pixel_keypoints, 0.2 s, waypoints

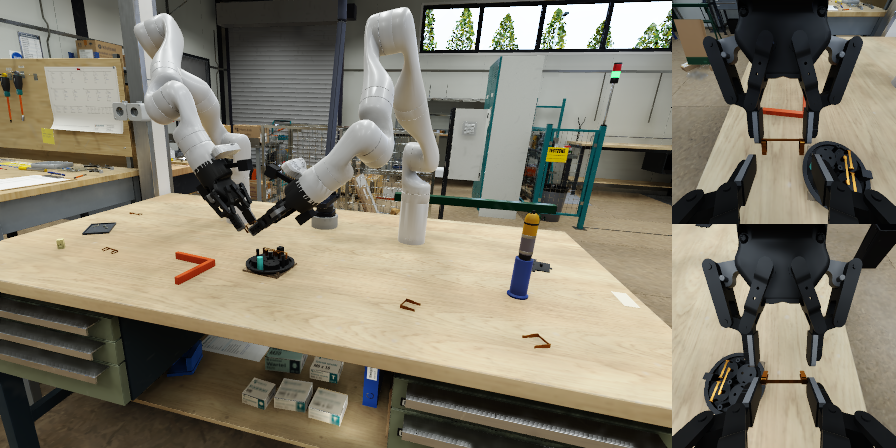R -220 -13 862, 52 85 10, -27 27 -93, 48. L -169 0 852, -77 52 37, 26 -27 93, 59. Camera 410, 3 -96 -29

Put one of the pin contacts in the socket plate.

R376418498411479495398488504 L477445483444484479432496488
